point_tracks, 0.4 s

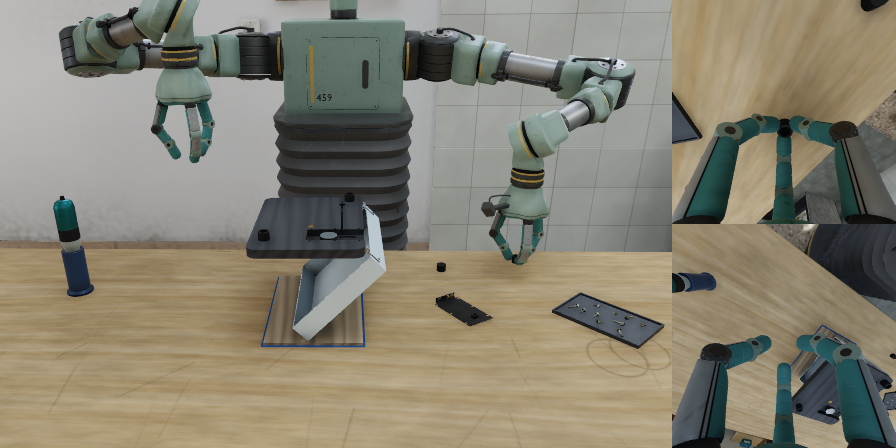R -265 -132 1028, 1 93 38, 100 0 -4, 34, tips 0 -25 146, 22 13 147, -22 13 147. L 360 64 1124, 0 93 37, -84 -19 50, 13, tips 0 16 145, 12 -7 144, -13 -7 144. Base. Camera 515, -1 -93 -37
0: (181.6, 83.1, 0.983)
1: (174.4, 150.5, 1.029)
2: (204.0, 150.4, 1.027)
3: (0.000, -0.025, 0.146)
4: (0.022, 0.013, 0.147)
5: (-0.022, 0.013, 0.147)
10: (523.6, 198.0, 1.080)
11: (508.0, 253.3, 1.133)
12: (525.0, 257.1, 1.116)
13: (0.000, 0.016, 0.145)
14: (0.012, -0.007, 0.144)
15: (-0.013, -0.007, 0.144)
base: (0.000, 0.000, 0.000)

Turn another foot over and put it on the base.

0: (181.5, 83.1, 0.983)
1: (174.4, 150.6, 1.029)
2: (204.0, 150.5, 1.027)
4: (0.022, 0.012, 0.147)
10: (524.1, 194.7, 1.078)
11: (511.8, 251.1, 1.127)
12: (522.0, 253.3, 1.117)
13: (0.000, 0.009, 0.141)
14: (0.004, -0.002, 0.140)
15: (-0.004, -0.003, 0.140)
